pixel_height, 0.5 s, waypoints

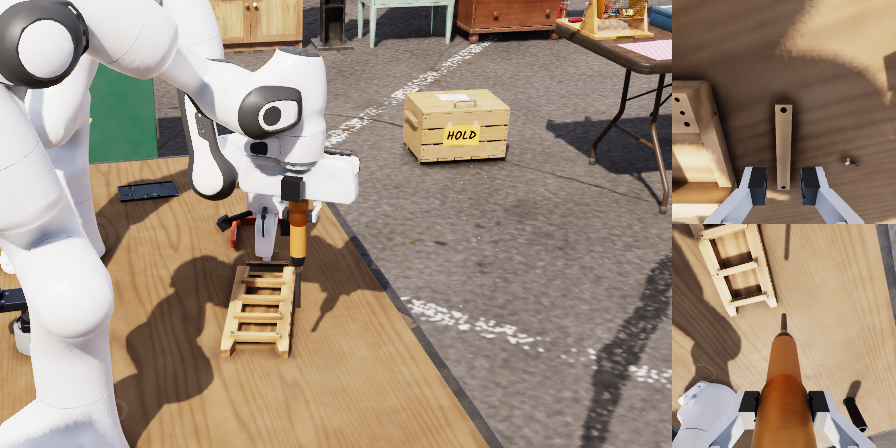R -49 644 1383, 0 100 1, 97 0 -22, 34. L -130 904 1742, 0 100 0, 1 0 100, 24. Camera 940, 1 43 90, 100 -2 0

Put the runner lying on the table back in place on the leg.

R297212297500500500466 L267259015500500500500
